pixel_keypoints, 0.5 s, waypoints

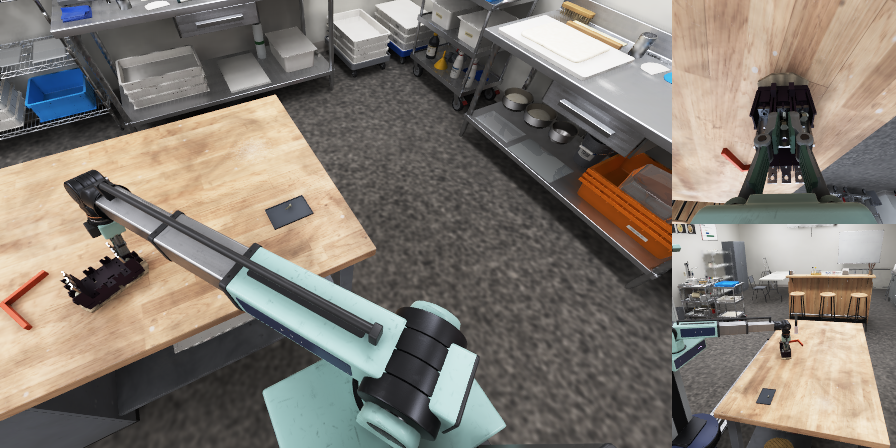R -624 71 920, -14 69 71, 74 55 -39, 10. Base. Camera 899, 0 -58 -82

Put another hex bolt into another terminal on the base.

R271491501285531499288537503 B500500500
